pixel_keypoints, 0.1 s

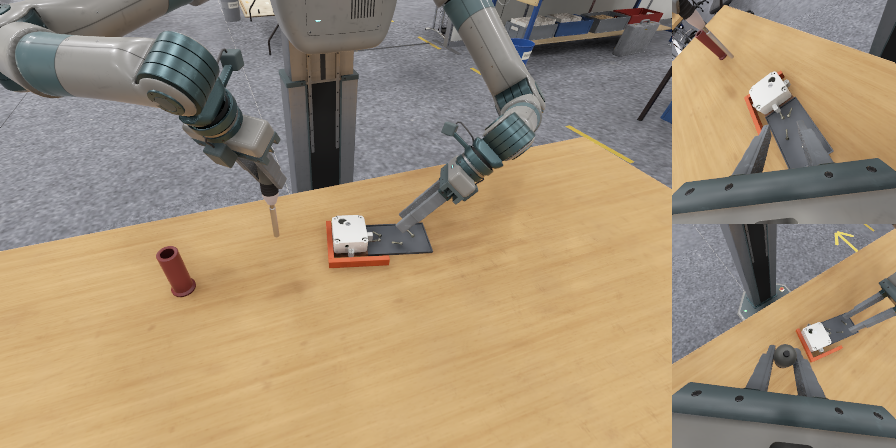R -121 -85 633, 22 32 92, 90 31 -32, 32. L 153 -9 769, -64 59 49, 28 -42 86, 49. Base. Camera 589, 0 -73 -69

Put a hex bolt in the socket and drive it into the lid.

R402375499424423497443433502 L606439491571490488562497509 B500500500
